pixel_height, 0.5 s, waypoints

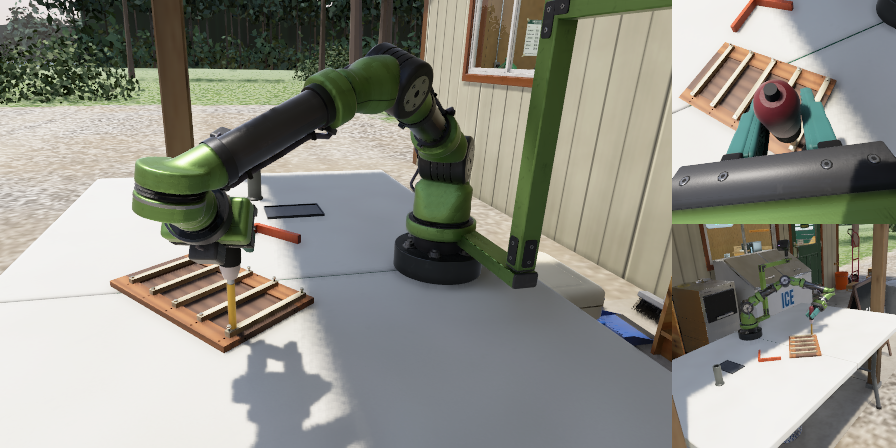R -135 230 589, 5 55 84, 100 0 -6, 35. Camera 382, 1 33 94, 100 -2 0

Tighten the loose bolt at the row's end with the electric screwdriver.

R231241148500500500490
